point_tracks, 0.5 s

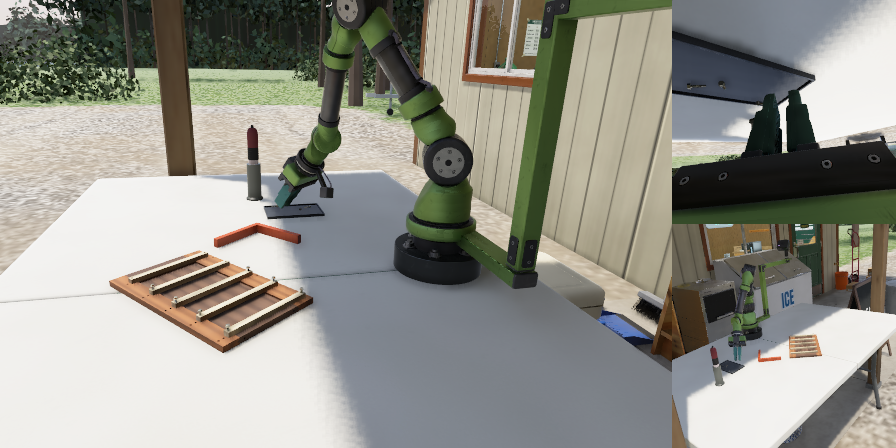R -132 -59 1187, -50 61 62, -58 29 -76, 12. Camera 382, 2 -94 -33
0: (304.7, 167.0, 1.113)
1: (286.8, 197.8, 1.199)
2: (278.4, 201.0, 1.175)

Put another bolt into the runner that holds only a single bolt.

0: (320.2, 175.9, 1.148)
1: (303.8, 196.9, 1.250)
2: (293.8, 198.8, 1.231)
